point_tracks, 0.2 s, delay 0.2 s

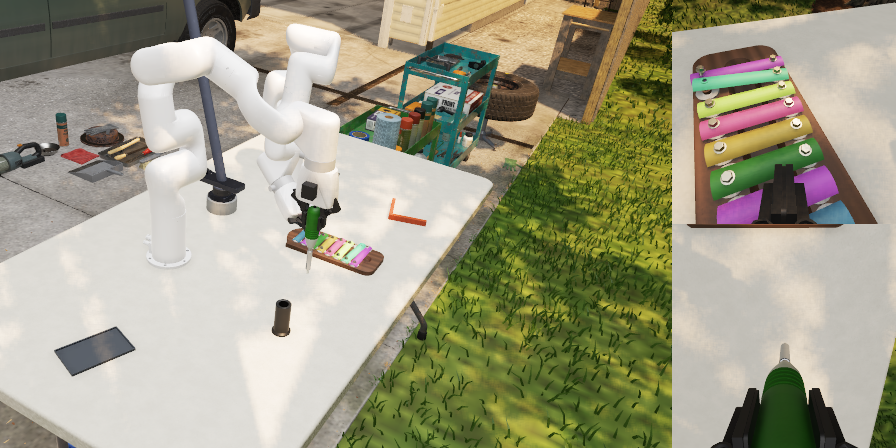R -56 -15 1551, -11 84 53, 90 31 -31, 35. L -86 14 1900, 50 84 -20, -71 27 -66, 0. Camera 1010, 12 -86 -49
0: (317.3, 175.5, 1.487)
1: (303.4, 213.8, 1.560)
2: (322.7, 220.5, 1.543)
10: (288.6, 195.6, 1.924)
11: (305.1, 228.5, 1.894)
12: (309.8, 226.8, 1.907)

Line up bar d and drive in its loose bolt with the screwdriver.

0: (317.4, 175.1, 1.487)
1: (305.2, 214.0, 1.558)
2: (321.1, 219.5, 1.544)
10: (288.7, 196.3, 1.927)
11: (305.0, 229.5, 1.898)
12: (309.9, 227.6, 1.912)
